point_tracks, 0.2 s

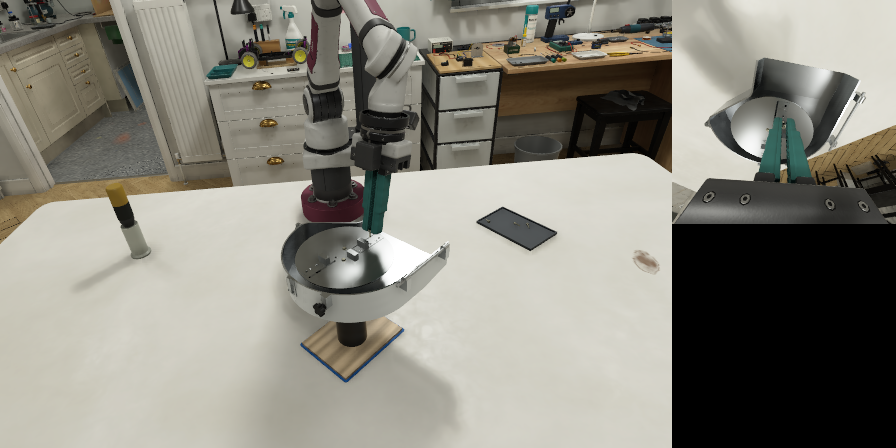R 58 0 685, -6 90 42, 75 32 -58, 6. Camera 613, -9 -83 -56
0: (379.9, 148.2, 0.634)
1: (365.3, 220.4, 0.692)
2: (378.4, 225.7, 0.677)

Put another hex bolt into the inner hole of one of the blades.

0: (378.5, 150.1, 0.636)
1: (366.1, 222.6, 0.692)
2: (376.3, 226.6, 0.681)
